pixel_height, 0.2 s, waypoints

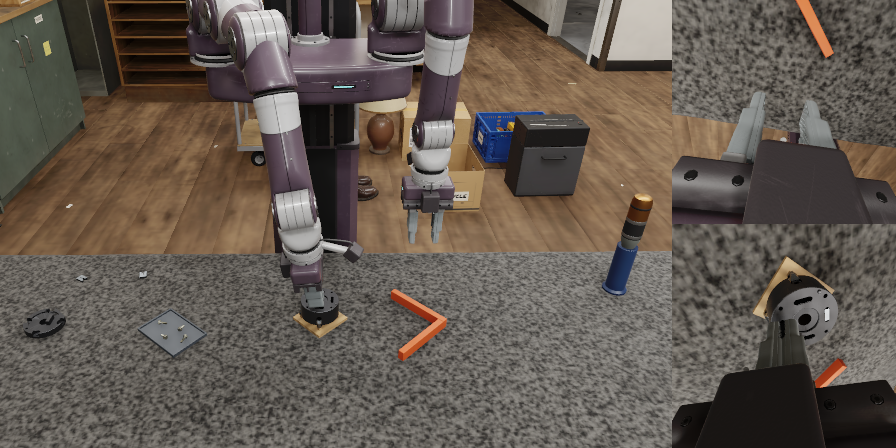R -39 671 821, 12 97 19, 1 -19 98, 4. L 175 615 951, 0 100 0, -100 0 -1, 36. Base. Camera 748, 0 53 85, 100 0 0

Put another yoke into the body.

R315298074500500500496 B500500500
